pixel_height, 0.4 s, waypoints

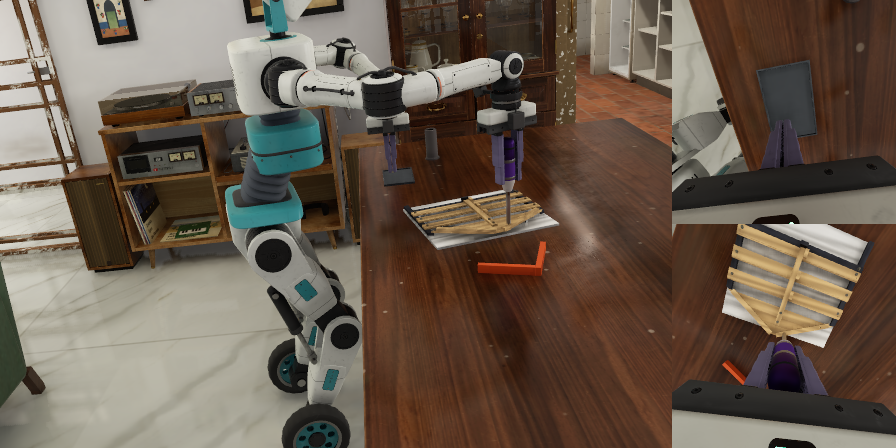R 341 514 1448, 0 100 0, 92 0 38, 35. L 100 619 1957, 0 100 -5, 100 0 -6, 2. Base. Camera 663, -5 37 93, 99 13 0

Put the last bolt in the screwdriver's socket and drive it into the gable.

R507178144500500500465 L412161069452469496498 B500500500
